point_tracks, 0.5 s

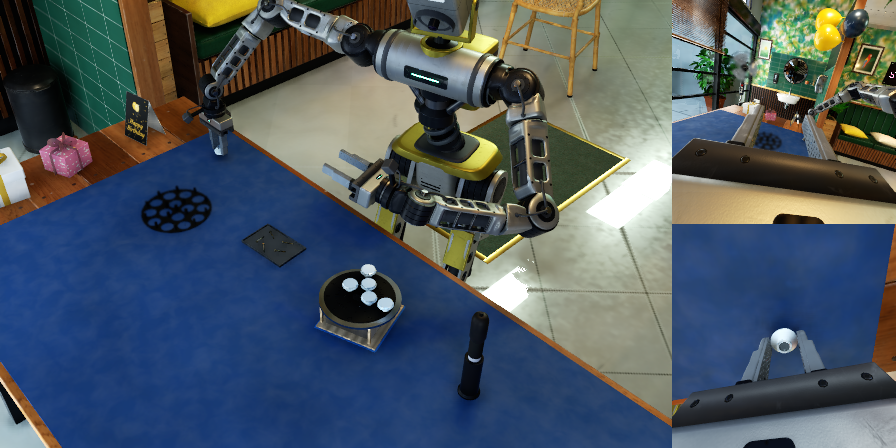R -354 -233 2254, 2 77 64, -67 -46 58, 36. L 1 -134 1610, -82 -48 32, 56 -53 64, 54. Base. Camera 1280, -1 -77 -64
0: (214.0, 112.5, 2.178)
1: (224.2, 150.3, 2.238)
2: (213.5, 142.9, 2.270)
10: (381.5, 187.4, 1.573)
11: (344.8, 153.5, 1.634)
12: (325.8, 169.7, 1.587)
base: (0.000, 0.000, 0.000)

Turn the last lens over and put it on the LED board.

0: (215.2, 105.4, 2.113)
1: (230.9, 144.6, 2.161)
2: (220.5, 140.4, 2.197)
10: (381.5, 187.3, 1.573)
11: (344.9, 153.5, 1.634)
12: (325.8, 169.6, 1.587)
